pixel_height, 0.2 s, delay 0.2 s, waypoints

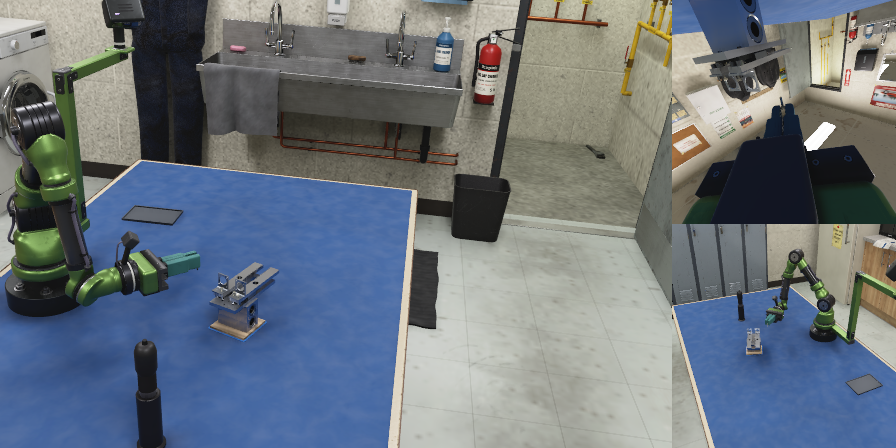R -255 675 1228, 81 0 58, -58 1 81, 6. Camera 832, 3 42 91, 100 -6 0

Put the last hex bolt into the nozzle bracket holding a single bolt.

R192263150501503501494
